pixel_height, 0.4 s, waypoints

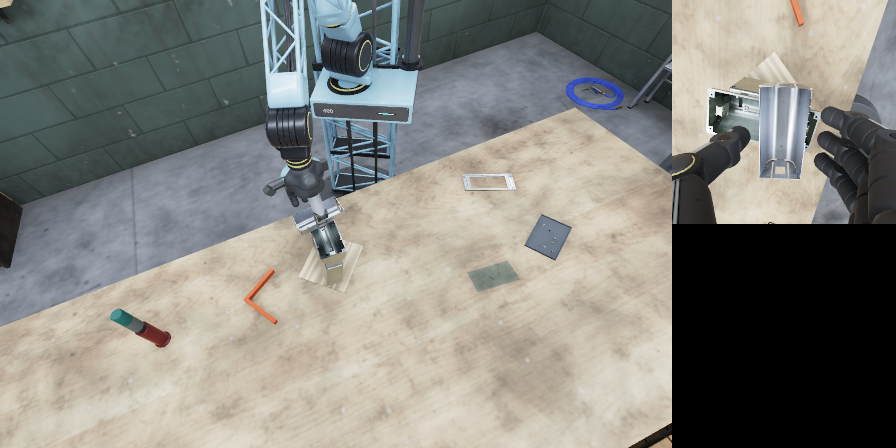R -136 705 542, 0 100 0, -47 0 88, 77, tips 0 -51 176, 30 49 178, 0 49 178, -30 49 178. Base. Camera 970, -8 82 56, 100 10 0

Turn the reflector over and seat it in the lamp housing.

R312212248500501500480t500516498i500492499m500492499r500491499 B500500500
